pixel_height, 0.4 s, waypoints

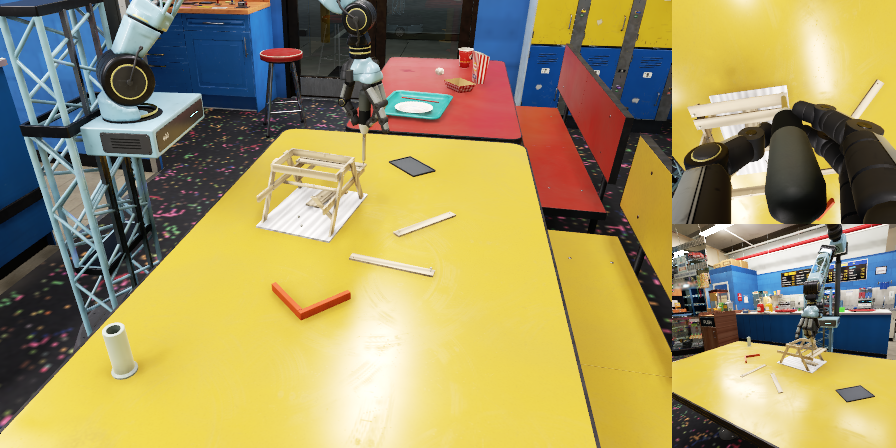R 70 477 1462, 4 100 -2, 84 -4 -55, 24, tips 0 -22 175, 30 18 177, 0 26 178, -30 95 177. Base. Camera 729, 0 49 87, 100 1 0

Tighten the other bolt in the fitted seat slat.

R360118252500500500485t500524489i500481492m500478492r500500500 B500500500
